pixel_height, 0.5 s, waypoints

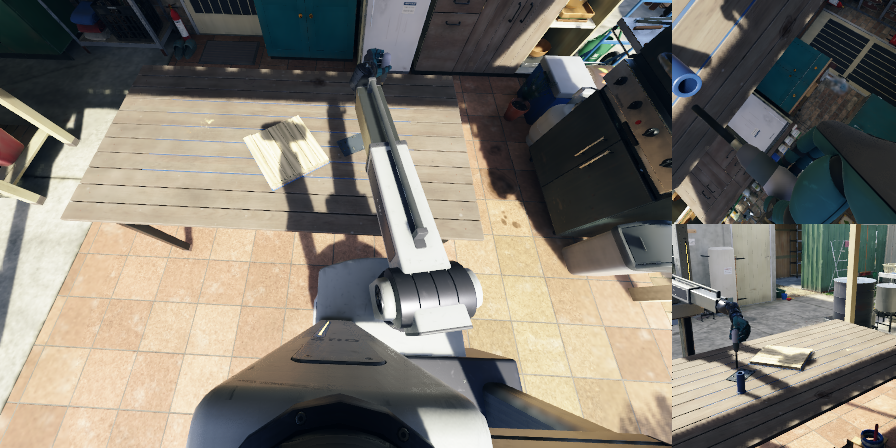R 196 604 912, 84 20 50, -53 22 82, 26, tips 16 26 122, 21 69 123, 5 65 124, -12 63 119, -27 66 108. Base. Camera 884, 0 93 36, 100 0 0

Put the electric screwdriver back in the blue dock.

R379070259500502501485t501540480i500489498m500473485r501497499l500500500 B500500500
